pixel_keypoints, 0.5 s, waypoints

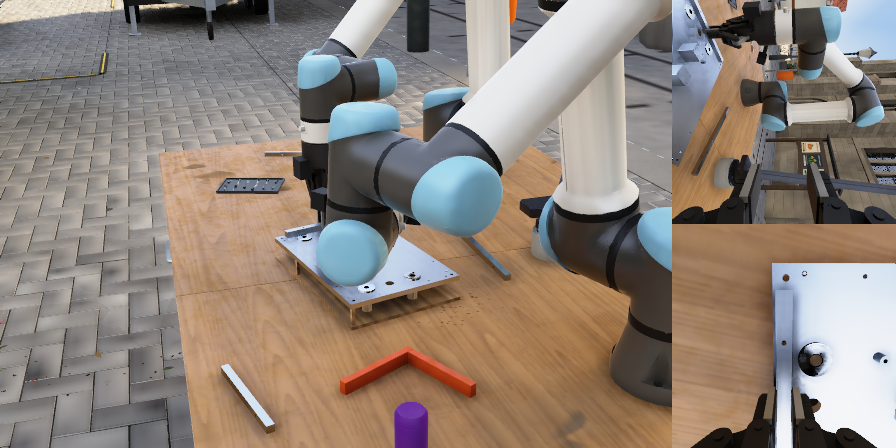R -22 -19 1523, 3 93 38, 45 32 -83, 10. L 86 -56 1124, 25 -32 91, 2 -94 -33, 37. Camera 1393, -4 -93 -38

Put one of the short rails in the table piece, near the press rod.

R485396501482480505493491496 L515492486540479501528532484
